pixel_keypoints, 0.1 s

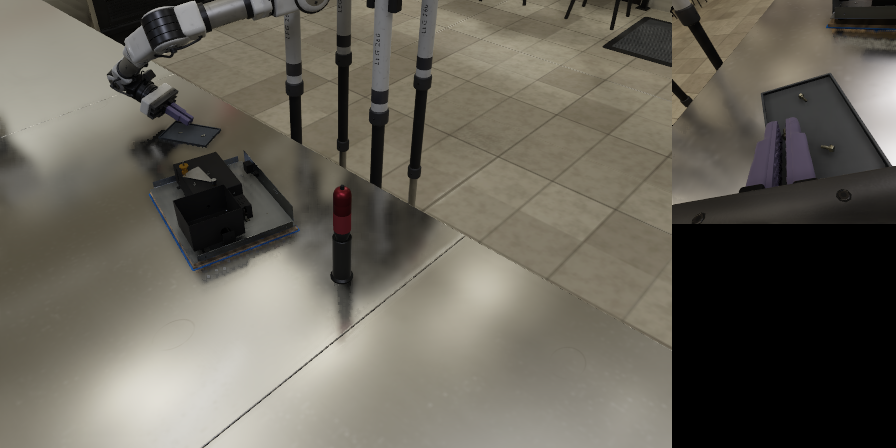R -426 -300 1641, 83 55 0, -39 60 -70, 6. Base. Camera 856, 0 -77 -64

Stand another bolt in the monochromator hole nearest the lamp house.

R317309498353341497350345500 B500500500
